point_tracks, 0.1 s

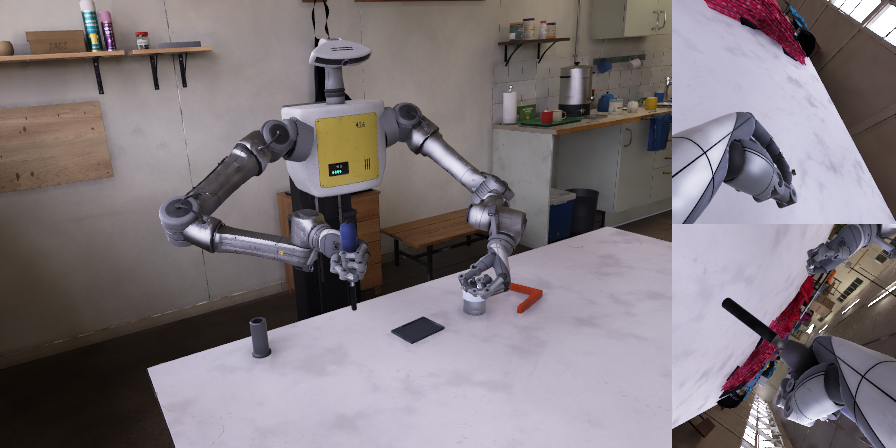R 25 110 1056, -7 41 -91, 100 3 -6, 0, tips 23 64 115, 22 42 72, 6 41 71, -10 35 69. L 294 150 1183, -86 49 -11, -40 -55 73, 0, tips 19 -45 122, 20 -57 123, 7 -48 68, -11 -46 60. Base. Camera 1427, -7 -95 -29
0: (349.9, 250.0, 1.165)
1: (342.6, 276.7, 1.057)
2: (352.4, 277.1, 1.056)
3: (0.023, 0.064, 0.115)
4: (0.022, 0.042, 0.072)
5: (0.006, 0.041, 0.071)
6: (-0.010, 0.035, 0.069)
10: (507.5, 262.4, 1.196)
11: (461.4, 285.9, 1.190)
12: (466.5, 291.6, 1.176)
13: (0.019, -0.045, 0.122)
14: (0.020, -0.057, 0.123)
15: (0.007, -0.048, 0.068)
16: (-0.011, -0.046, 0.060)
base: (0.000, 0.000, 0.000)

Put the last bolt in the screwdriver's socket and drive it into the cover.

0: (363.8, 243.8, 1.151)
1: (358.6, 276.7, 1.049)
2: (368.5, 276.4, 1.048)
3: (0.024, 0.071, 0.111)
4: (0.022, 0.047, 0.062)
5: (0.006, 0.049, 0.061)
6: (-0.011, 0.047, 0.057)
10: (507.7, 262.5, 1.196)
11: (461.5, 285.9, 1.190)
12: (466.6, 291.6, 1.176)
13: (0.020, -0.053, 0.118)
14: (0.021, -0.051, 0.120)
16: (-0.011, -0.045, 0.061)
